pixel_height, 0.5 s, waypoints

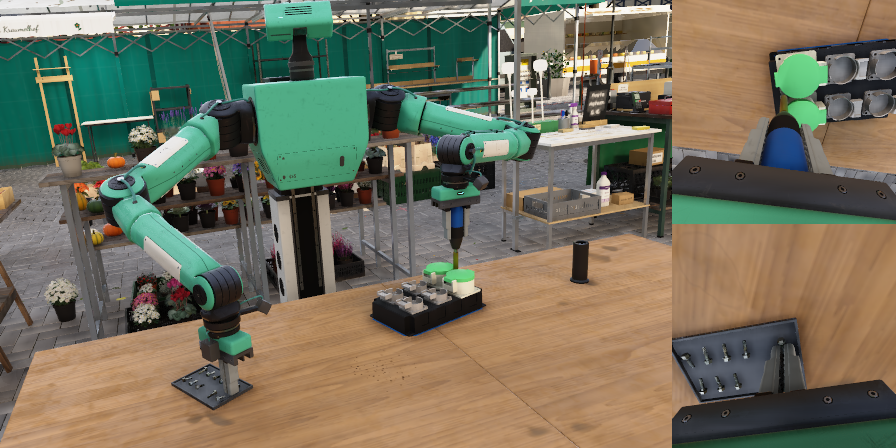R -250 585 979, -1 100 0, 73 0 -68, 3. L 270 418 1353, -1 100 2, -95 0 -30, 36. Base. Camera 600, -2 27 96, 100 7 0

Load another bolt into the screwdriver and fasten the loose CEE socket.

R230386014500500500497 L456234176498498502464 B500500500
